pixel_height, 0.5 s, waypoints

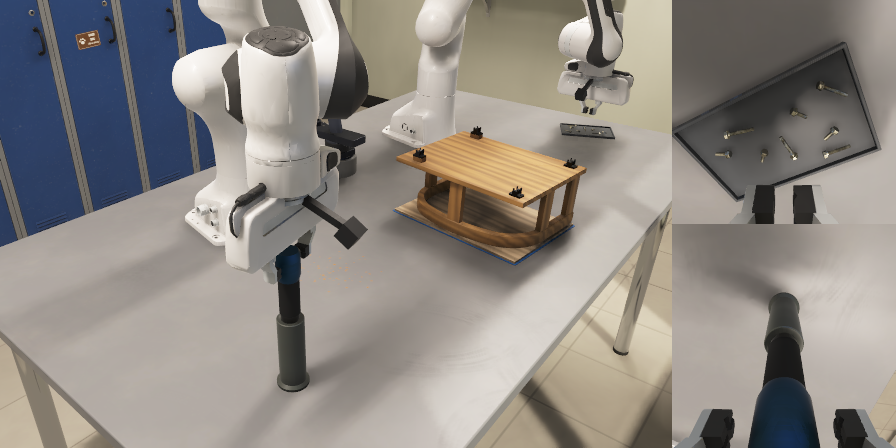R -63 412 665, 0 100 0, -50 0 -87, 56. L 752 550 1733, 0 100 0, -74 0 67, 10. Camera 620, 0 47 88, 100 0 0

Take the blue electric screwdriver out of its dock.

R287264201500500500460 L580114053500416500500
